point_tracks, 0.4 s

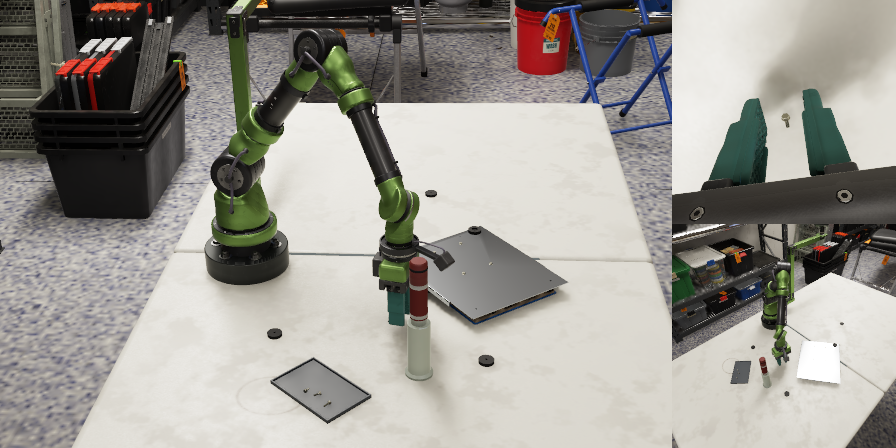R 116 161 1803, 4 88 47, -33 46 -83, 29. Camera 1019, -4 -88 -47
0: (398.3, 254.6, 1.747)
1: (402.5, 304.7, 1.824)
2: (395.0, 319.1, 1.783)

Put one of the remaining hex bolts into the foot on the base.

0: (398.1, 257.9, 1.751)
1: (403.1, 306.4, 1.832)
2: (393.8, 323.7, 1.783)
